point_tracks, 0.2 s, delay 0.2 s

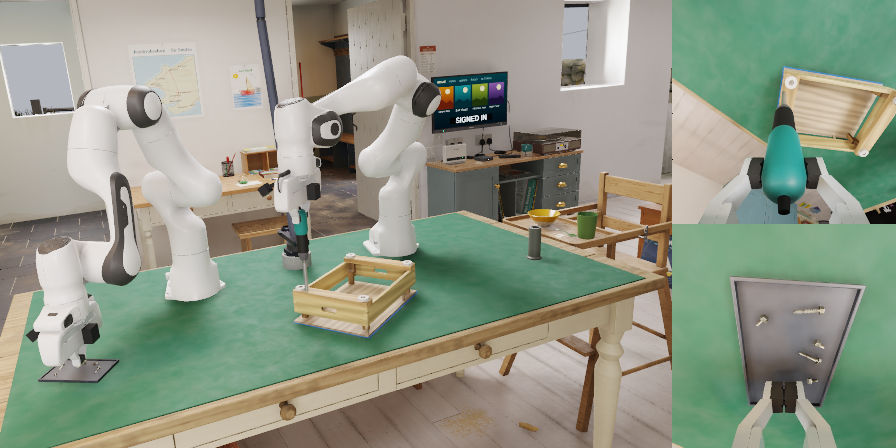R -597 312 1299, 7 96 28, 8 -28 96, 2. L -89 -20 1402, 7 96 27, 36 -28 89, 35. Camera 650, -6 -96 -27
0: (67.9, 310.2, 1.266)
1: (75.7, 359.8, 1.289)
2: (80.5, 355.0, 1.309)
10: (295.4, 167.7, 1.369)
11: (304.1, 212.1, 1.426)
12: (295.0, 217.8, 1.378)

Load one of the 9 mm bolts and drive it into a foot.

0: (67.9, 310.2, 1.266)
1: (75.9, 359.7, 1.290)
2: (80.4, 355.2, 1.309)
10: (296.0, 169.7, 1.371)
11: (303.7, 214.6, 1.423)
12: (296.2, 219.3, 1.383)
